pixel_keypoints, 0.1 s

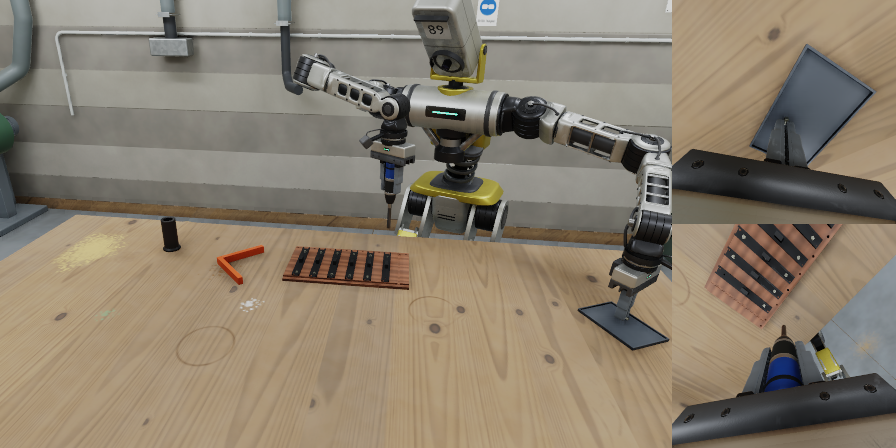R 145 -97 1305, 0 91 40, -70 -29 65, 32. L 622 193 1075, -4 90 44, -82 23 -53, 2. Base. Camera 623, 1 -91 -40

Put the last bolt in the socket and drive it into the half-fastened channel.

R556376498560446501548440495 L800560501780632503784629500 B500500500
